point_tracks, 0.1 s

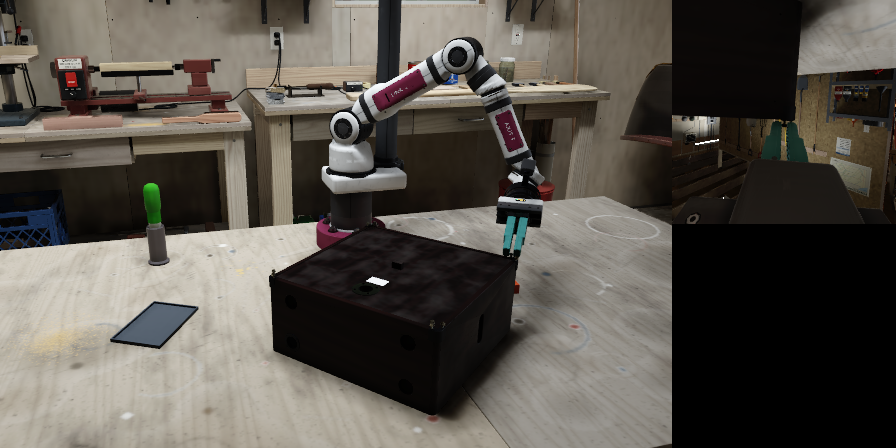R 308 44 1055, -34 57 -75, 93 10 -34, 6. Camera 553, 0 -94 -34
0: (518.6, 210.2, 1.145)
1: (503.5, 247.1, 1.059)
2: (518.9, 248.8, 1.050)

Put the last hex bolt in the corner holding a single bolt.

0: (519.0, 211.2, 1.145)
1: (499.9, 247.7, 1.062)
2: (523.5, 250.4, 1.048)
